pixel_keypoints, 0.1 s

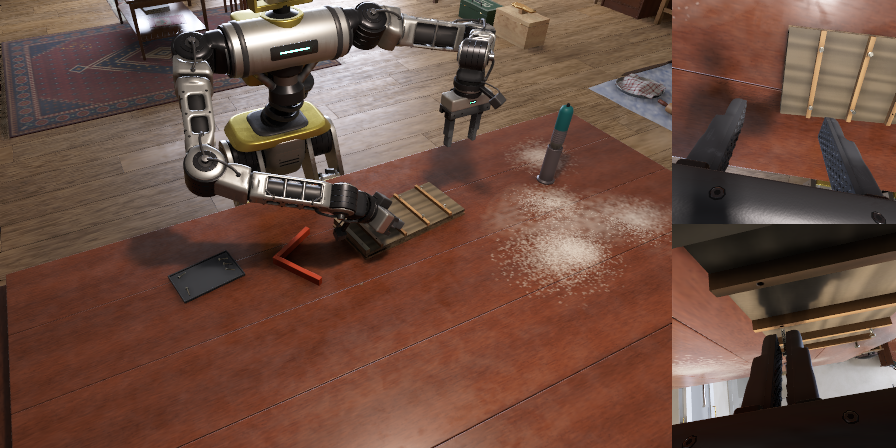R 146 -4 1281, 63 23 74, -56 -53 64, 6. L 300 -209 1290, 1 76 65, -90 28 -32, 60. Base. Camera 880, -1 -76 -65

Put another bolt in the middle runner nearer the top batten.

R530480502562502504557495500 L629304502 B500500500
